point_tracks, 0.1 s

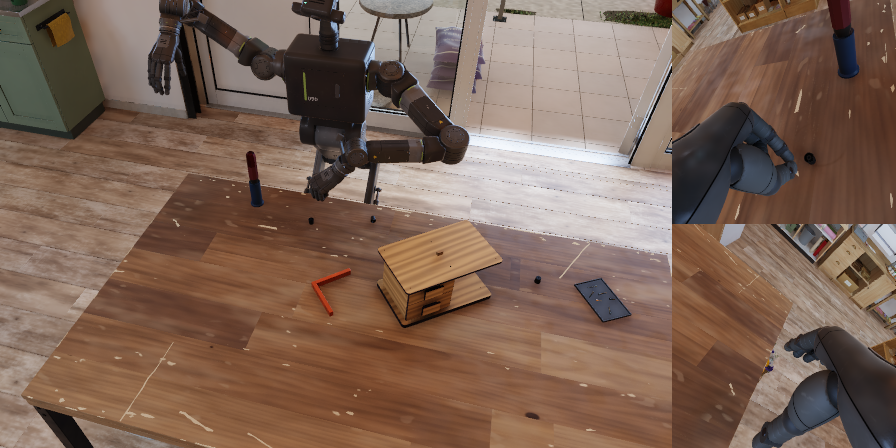R -491 -433 1655, 1 74 68, -26 65 -71, 96, tips 15 -12 123, 21 106 124, 4 106 125, -13 107 122, -28 104 102. L -51 -92 1823, -5 60 80, 94 -23 24, 0, tips 15 -40 123, 17 -52 124, 7 -44 66, -10 -42 59, -21 -41 54. Base. Camera 2065, -1 -73 -69
0: (164.7, 42.7, 1.574)
1: (182.2, 71.9, 1.696)
2: (164.2, 89.8, 1.614)
3: (0.015, -0.012, 0.123)
4: (0.021, 0.106, 0.124)
5: (0.004, 0.106, 0.125)
6: (-0.013, 0.107, 0.122)
7: (-0.028, 0.104, 0.102)
10: (320.9, 171.1, 1.728)
11: (322.6, 194.7, 1.826)
12: (316.9, 196.0, 1.821)
13: (0.015, -0.040, 0.123)
14: (0.017, -0.052, 0.124)
15: (0.007, -0.044, 0.066)
16: (-0.010, -0.042, 0.059)
17: (-0.021, -0.041, 0.054)
base: (0.000, 0.000, 0.000)

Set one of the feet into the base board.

0: (162.2, 46.5, 1.567)
1: (180.1, 75.1, 1.689)
2: (162.0, 93.8, 1.608)
10: (319.7, 174.3, 1.723)
11: (321.6, 197.5, 1.822)
12: (315.9, 198.8, 1.817)
13: (0.015, -0.041, 0.123)
14: (0.017, -0.050, 0.124)
base: (0.002, 0.000, 0.001)
